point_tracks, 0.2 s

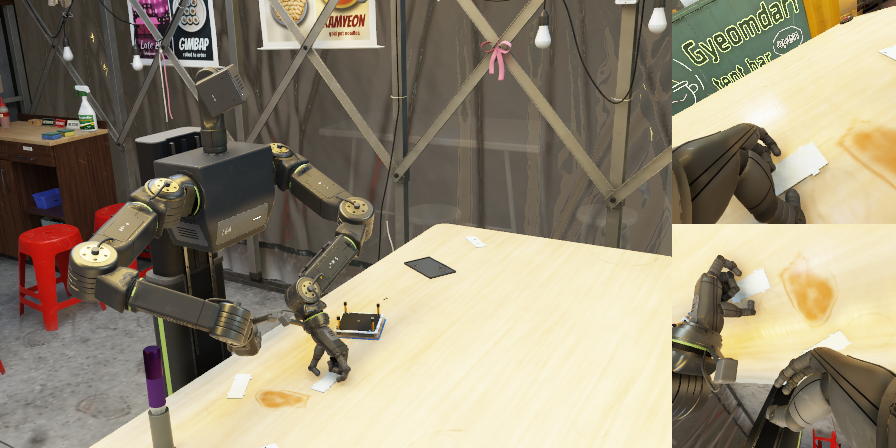R -182 231 1585, 4 -31 95, 5 95 31, 22, tips 13 22 105, 20 56 106, 5 57 106, -8 34 55, -18 33 50. L -18 351 1610, -10 99 10, -85 -14 51, 29, tips 13 -11 91, 13 -68 92, 5 -37 62, -8 -34 56, -18 -33 50. Base. Camera 837, -5 -95 -31
0: (244.5, 353.3, 1.471)
1: (252.3, 318.5, 1.578)
2: (253.8, 335.6, 1.591)
3: (0.013, 0.022, 0.105)
4: (0.020, 0.056, 0.106)
5: (0.005, 0.057, 0.106)
6: (-0.008, 0.034, 0.055)
7: (-0.018, 0.033, 0.050)
10: (332.2, 327.0, 1.598)
11: (317.9, 376.3, 1.623)
12: (336.3, 381.7, 1.598)
13: (0.013, -0.011, 0.091)
14: (0.013, -0.068, 0.092)
15: (0.005, -0.037, 0.062)
16: (-0.008, -0.034, 0.056)
17: (-0.018, -0.033, 0.050)
base: (0.000, 0.000, 0.000)

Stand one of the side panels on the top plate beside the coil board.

0: (244.6, 353.3, 1.471)
1: (252.3, 318.5, 1.578)
2: (253.8, 335.6, 1.591)
6: (-0.008, 0.034, 0.056)
10: (333.0, 328.2, 1.599)
11: (318.3, 377.5, 1.623)
12: (336.7, 382.9, 1.598)
13: (0.013, -0.010, 0.091)
